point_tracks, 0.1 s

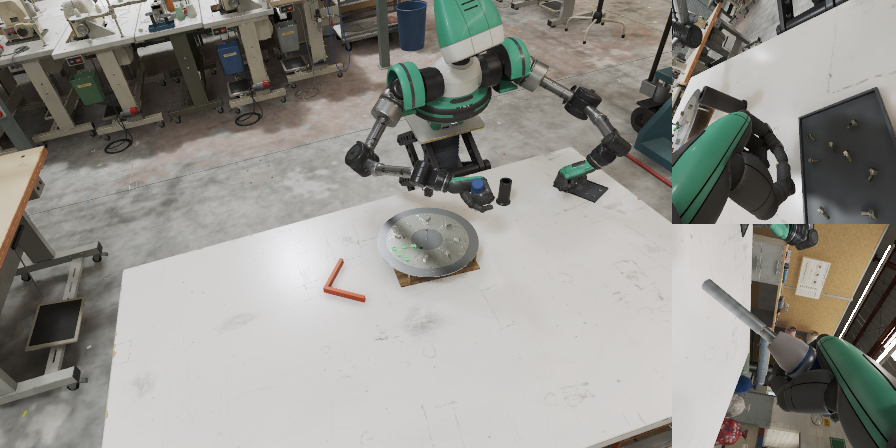R 434 -35 1299, 48 80 -35, 87 -49 8, 0, tips 36 64 103, 20 36 70, 6 35 70, -9 30 66, -21 29 64. L 786 -103 1575, 4 86 51, 91 18 -37, 0, tips 18 -40 106, 19 -52 107, 6 -45 63, -10 -43 56, -22 -42 51. Base. Camera 1064, -13 -74 -66
0: (464.5, 177.8, 1.341)
1: (486.2, 212.4, 1.299)
2: (492.2, 208.9, 1.300)
3: (0.036, 0.064, 0.103)
4: (0.020, 0.036, 0.070)
5: (0.006, 0.035, 0.070)
6: (-0.009, 0.030, 0.066)
7: (-0.021, 0.029, 0.064)
10: (573.2, 160.2, 1.515)
11: (568.7, 193.3, 1.572)
12: (562.3, 192.4, 1.579)
13: (0.018, -0.040, 0.106)
14: (0.019, -0.052, 0.107)
15: (0.006, -0.045, 0.063)
16: (-0.010, -0.043, 0.056)
17: (-0.022, -0.042, 0.051)
base: (0.000, 0.000, 0.000)

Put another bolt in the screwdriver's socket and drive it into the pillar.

0: (480.1, 179.6, 1.336)
1: (504.6, 213.9, 1.305)
2: (510.3, 209.9, 1.306)
3: (0.034, 0.066, 0.102)
4: (0.021, 0.045, 0.057)
5: (0.005, 0.043, 0.055)
6: (-0.011, 0.041, 0.050)
7: (-0.022, 0.039, 0.048)
10: (569.2, 161.0, 1.516)
11: (565.3, 195.1, 1.566)
12: (558.9, 194.4, 1.573)
13: (0.018, -0.045, 0.103)
14: (0.020, -0.048, 0.105)
17: (-0.021, -0.041, 0.052)
